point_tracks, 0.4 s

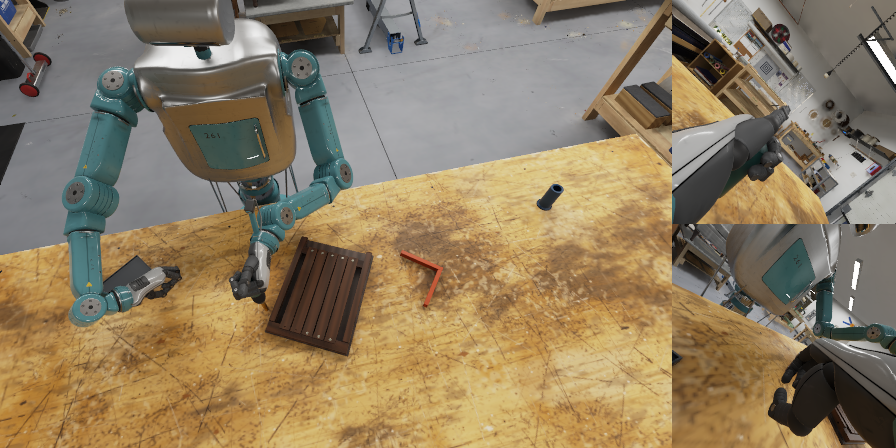R -459 175 985, 31 33 89, 63 -77 7, 3, tips 18 34 107, 18 60 108, 6 44 74. L -230 143 678, -79 50 -35, -61 -65 45, 0, tips 65 -95 80, 22 -32 66, 5 -29 64. Base. Camera 961, -3 -54 -84
0: (140.2, 276.3, 0.878)
1: (171.7, 287.4, 0.984)
2: (176.9, 281.1, 0.985)
3: (0.018, 0.034, 0.107)
4: (0.018, 0.060, 0.108)
5: (0.006, 0.044, 0.074)
10: (270.5, 262.6, 0.719)
11: (215.8, 291.7, 0.682)
12: (220.4, 299.4, 0.673)
13: (0.065, -0.095, 0.080)
14: (0.022, -0.032, 0.066)
15: (0.005, -0.029, 0.064)
base: (0.000, 0.000, 0.000)

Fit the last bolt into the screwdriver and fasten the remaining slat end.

0: (122.8, 273.0, 0.889)
1: (148.5, 290.7, 0.989)
2: (152.5, 283.3, 0.999)
4: (0.019, 0.060, 0.108)
5: (0.006, 0.044, 0.075)
10: (283.3, 267.8, 0.731)
11: (233.0, 301.6, 0.689)
12: (238.7, 308.5, 0.680)
13: (0.065, -0.096, 0.080)
14: (0.022, -0.036, 0.062)
15: (0.005, -0.034, 0.058)
